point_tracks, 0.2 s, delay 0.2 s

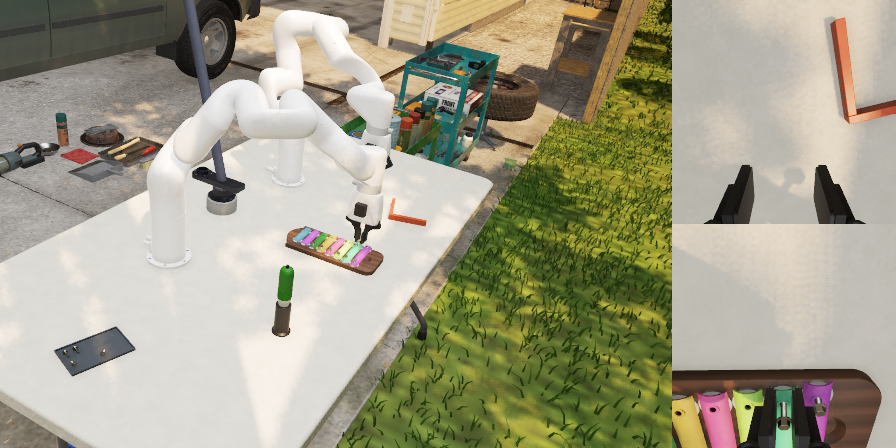R 78 33 1894, -13 90 42, 90 28 -32, 11. L 117 -173 2073, -12 86 49, 90 31 -31, 45. Camera 1010, 12 -86 -49
0: (366.1, 198.2, 1.844)
1: (355.6, 232.2, 1.899)
2: (364.7, 235.0, 1.890)
10: (375.0, 139.3, 2.014)
11: (378.3, 174.8, 2.063)
12: (360.8, 169.4, 2.083)

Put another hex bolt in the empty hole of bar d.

0: (365.7, 198.7, 1.843)
1: (355.7, 232.8, 1.898)
2: (363.7, 235.3, 1.889)
